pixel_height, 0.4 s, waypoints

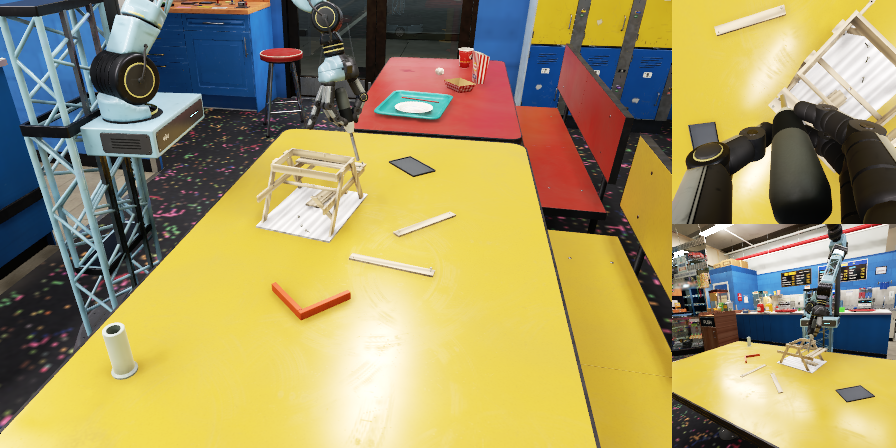R 28 476 1478, 20 96 -21, -94 12 -32, 24, tips 0 -21 175, 30 19 177, 0 26 178, -30 107 171. Base. Camera 729, 0 49 87, 100 1 0

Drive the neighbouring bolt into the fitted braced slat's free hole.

R346111267500500500486t500524490i500482493m500479493r500500500
